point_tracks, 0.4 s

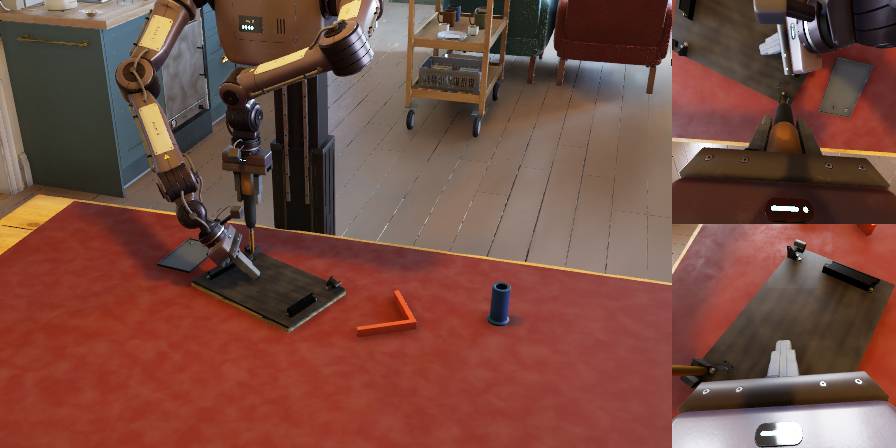R -196 116 1897, 65 68 32, -4 46 -89, 0. L -211 -65 1934, 0 89 45, -96 -13 26, 34. Base. Camera 1007, -1 -89 -46
0: (217.2, 237.7, 1.859)
1: (253.1, 269.8, 1.906)
2: (252.0, 274.0, 1.888)
10: (245.7, 149.9, 1.881)
11: (237.8, 194.8, 1.941)
12: (258.5, 197.5, 1.927)
base: (0.000, 0.000, 0.000)

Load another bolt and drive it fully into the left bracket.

0: (217.3, 239.0, 1.861)
1: (252.8, 271.2, 1.909)
2: (251.7, 275.6, 1.891)
10: (245.9, 150.6, 1.881)
11: (244.5, 196.3, 1.937)
12: (252.2, 197.3, 1.932)
